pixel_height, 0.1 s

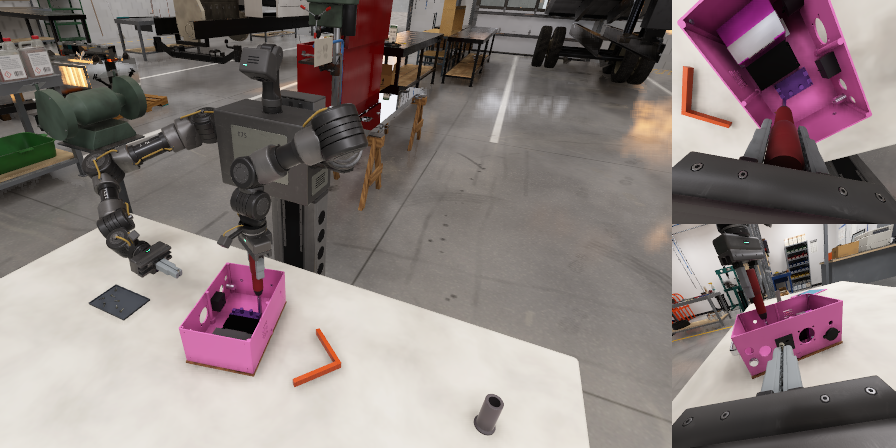R -433 711 850, 89 16 -43, -44 0 -90, 2. L -188 651 802, 0 100 0, -56 0 83, 35. Base. Camera 838, 2 53 85, 100 -4 0

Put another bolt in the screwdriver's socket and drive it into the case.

R175272127500500500498 L256270183500500500487 B500500500
